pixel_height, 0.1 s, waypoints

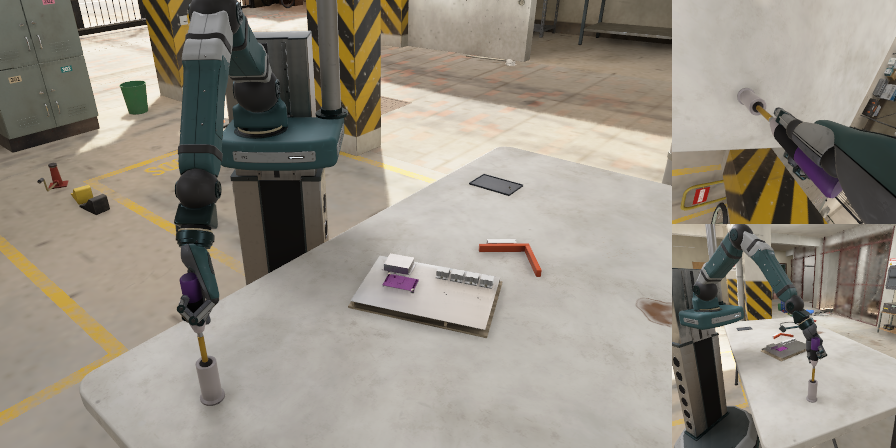R -309 603 775, -63 52 -58, 74 62 -25, 0, tips 72 92 78, 22 48 84, 5 41 72. Base. Camera 815, -2 48 88, 100 4 0

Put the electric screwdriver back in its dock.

R170324207501499499500t492504501i500499494m500502494 B501500500
